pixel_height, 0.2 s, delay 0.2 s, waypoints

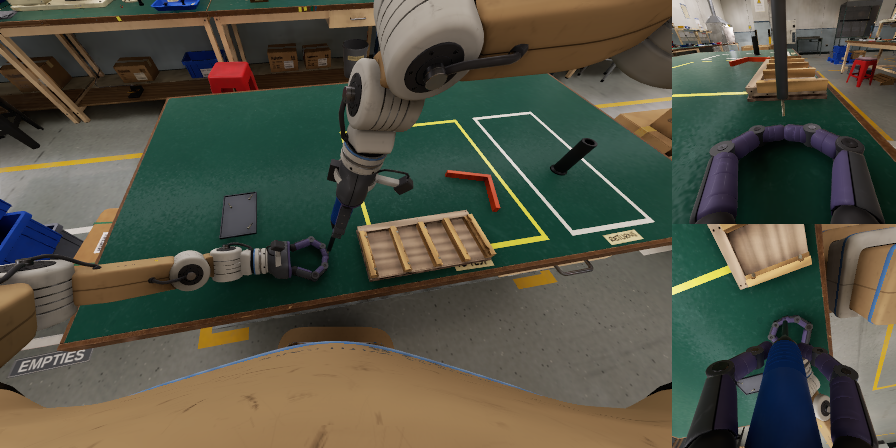R 7 361 241, -19 98 -2, -17 -5 -98, 24, tips 0 -20 146, 0 21 147. L -16 516 236, 97 19 16, 16 0 -99, 0, tips 0 7 129, 0 -5 130. Base. Head 0 57. Camera 525, 0 84 54, 100 0 0

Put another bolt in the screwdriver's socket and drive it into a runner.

R360209184500500501485t500528486i500461478 L327254017500500501500t500499499i500501498 B500500499
